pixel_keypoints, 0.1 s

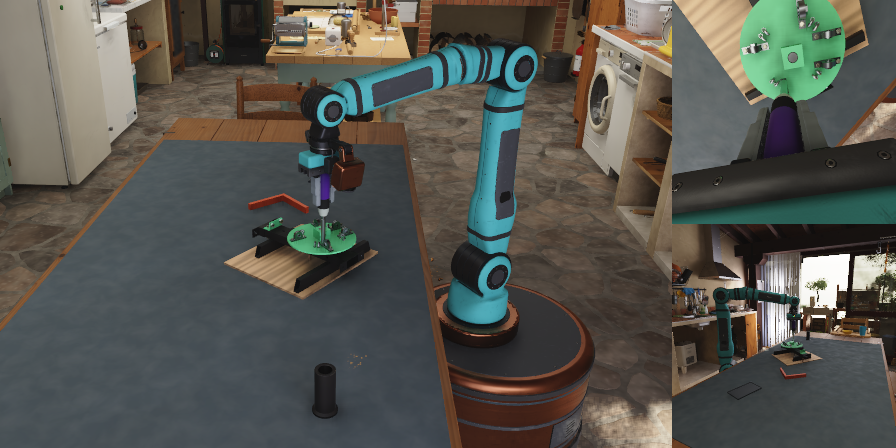R -30 -61 1615, -1 91 42, 81 -24 54, 29. Base. Camera 846, 1 -90 -43

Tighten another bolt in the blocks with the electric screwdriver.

R487392501483464506490461496
